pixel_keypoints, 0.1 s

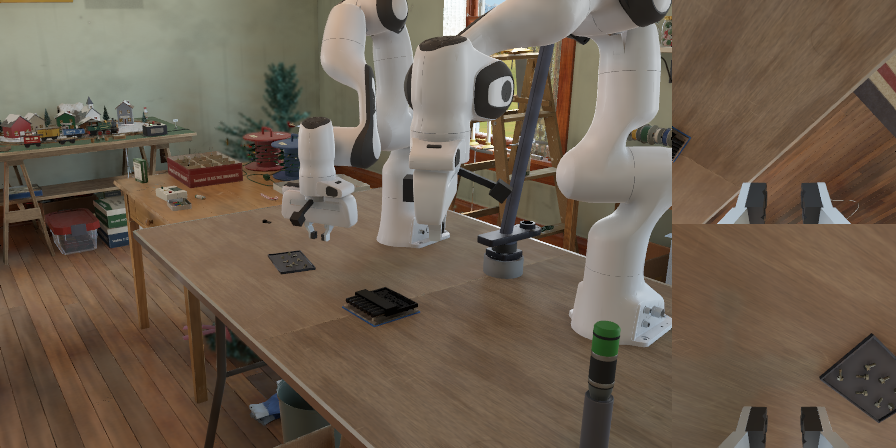R -42 27 1645, 2 96 30, -86 -13 49, 22. L 157 8 1029, 2 96 29, -28 28 -92, 22. Camera 635, -2 -96 -30

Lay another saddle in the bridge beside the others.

R470437524476507521465503526 L602392500598512500601500500
